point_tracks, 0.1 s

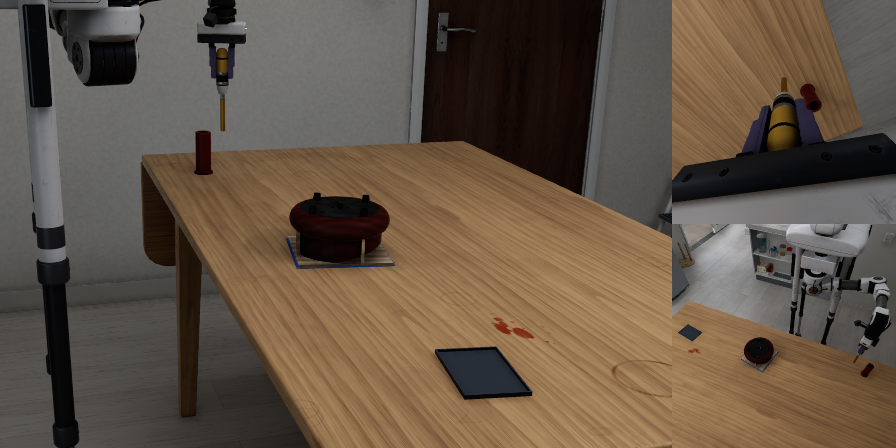R -272 -361 2245, -3 96 29, -100 -2 -4, 29. Base. Camera 1347, 3 -96 -29
0: (220.8, 21.2, 2.210)
1: (231.6, 72.5, 2.246)
2: (211.0, 72.0, 2.244)
base: (0.000, 0.000, 0.000)

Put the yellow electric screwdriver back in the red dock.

0: (210.2, 18.8, 2.251)
1: (218.5, 69.1, 2.287)
2: (203.4, 68.8, 2.286)
